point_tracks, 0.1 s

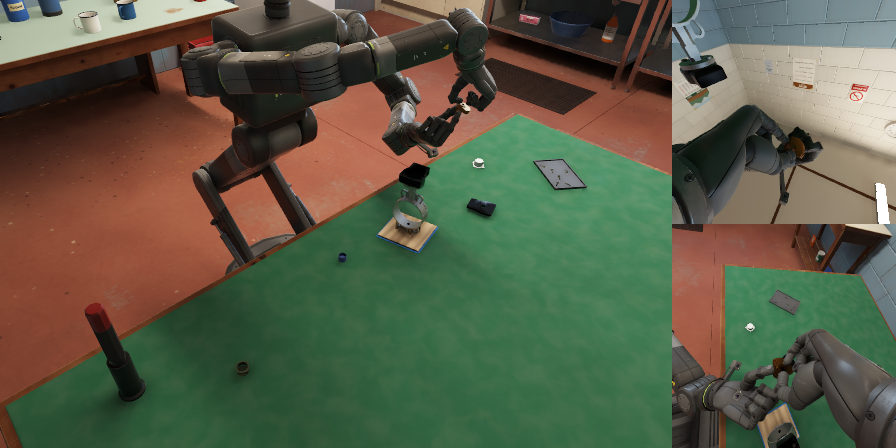R 302 -281 1192, -29 55 78, 95 10 29, 3, tips 17 34 105, 18 60 105, 6 43 72, -10 40 64, -21 39 58. L 290 -269 1206, 54 -58 -61, 2 -72 70, 4, tips 16 -33 124, 16 -59 126, 7 -45 63, -10 -43 56, -22 -42 51. Base. Camera 835, 0 -77 -64
0: (487.7, 65.3, 1.099)
1: (456.7, 104.7, 1.189)
2: (465.2, 106.3, 1.196)
3: (0.017, 0.034, 0.105)
4: (0.018, 0.060, 0.105)
5: (0.006, 0.043, 0.072)
6: (-0.010, 0.040, 0.064)
7: (-0.021, 0.039, 0.058)
10: (422.6, 145.3, 1.279)
11: (453.9, 109.1, 1.215)
12: (455.3, 114.5, 1.198)
13: (0.016, -0.033, 0.124)
14: (0.016, -0.059, 0.126)
15: (0.007, -0.045, 0.063)
16: (-0.010, -0.043, 0.056)
17: (-0.022, -0.042, 0.051)
base: (0.000, 0.000, 0.000)

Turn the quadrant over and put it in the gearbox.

0: (487.0, 65.0, 1.098)
1: (455.0, 104.1, 1.187)
2: (465.8, 106.1, 1.196)
3: (0.017, 0.029, 0.107)
4: (0.018, 0.064, 0.108)
5: (0.006, 0.043, 0.074)
6: (-0.010, 0.040, 0.066)
7: (-0.022, 0.039, 0.060)
10: (422.8, 144.1, 1.278)
11: (454.1, 107.9, 1.212)
12: (455.4, 112.5, 1.198)
13: (0.016, -0.047, 0.120)
14: (0.018, -0.045, 0.121)
17: (-0.021, -0.042, 0.051)
